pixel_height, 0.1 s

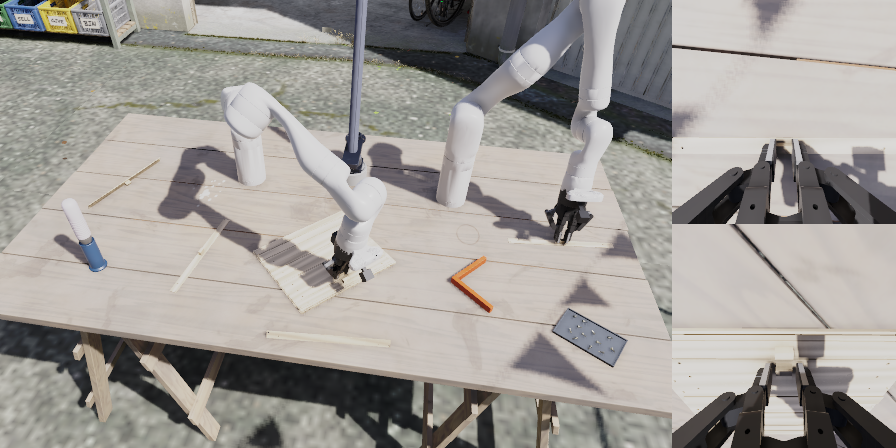R 18 978 877, -15 97 21, -82 0 -57, 27. L 659 985 1021, -2 97 -26, -100 0 6, 17. Camera 1017, 0 68 73, 100 0 0

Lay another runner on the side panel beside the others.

R341268042500500500500 L563233036500500500483
